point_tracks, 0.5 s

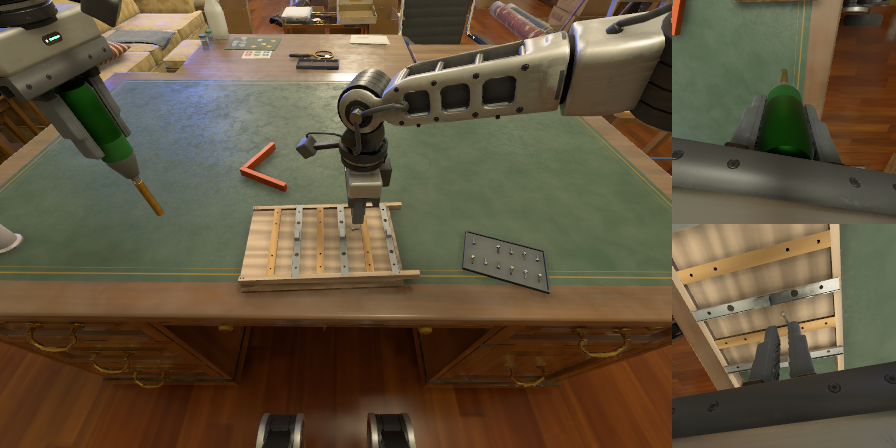R 39 -19 510, 0 65 76, -4 -76 65, 10. L -285 -107 343, 1 64 77, -21 75 -63, 38. Base. Head 0 50. Camera 457, 0 -64 -77
0: (361.0, 158.8, 0.418)
1: (357.2, 219.1, 0.500)
2: (355.6, 206.8, 0.520)
10: (17.2, 18.5, 0.251)
11: (85.0, 149.8, 0.325)
12: (119.2, 123.8, 0.361)
base: (0.000, 0.000, 0.000)
head: (-0.002, 0.872)

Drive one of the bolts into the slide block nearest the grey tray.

0: (360.4, 162.3, 0.423)
1: (356.7, 221.3, 0.505)
2: (355.1, 209.0, 0.525)
10: (16.4, 17.0, 0.250)
11: (96.6, 139.9, 0.336)
12: (108.5, 130.8, 0.348)
